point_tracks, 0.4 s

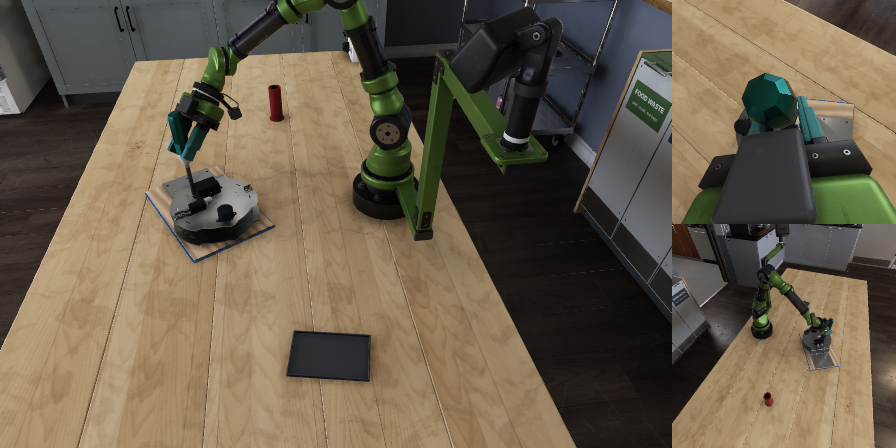R -344 -163 1069, -43 90 5, -79 -40 46, 38. Camera 765, 0 -76 -65
0: (203.0, 100.9, 1.064)
1: (189.1, 154.4, 1.056)
2: (172.4, 145.9, 1.083)

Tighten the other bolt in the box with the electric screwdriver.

0: (203.7, 102.7, 1.066)
1: (188.5, 155.4, 1.061)
2: (174.7, 148.4, 1.083)
